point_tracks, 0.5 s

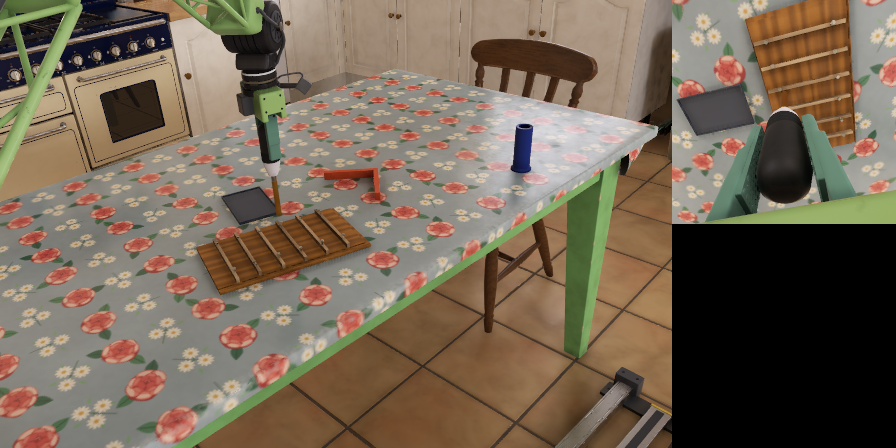R -126 -134 1156, 8 86 50, 44 42 -79, 36. Base. Camera 633, -7 -86 -50
0: (261.3, 94.1, 1.096)
1: (265.3, 149.3, 1.178)
2: (275.5, 158.8, 1.134)
base: (0.000, 0.000, 0.000)

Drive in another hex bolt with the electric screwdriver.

0: (261.2, 93.7, 1.097)
1: (268.3, 151.9, 1.165)
2: (272.0, 155.3, 1.149)
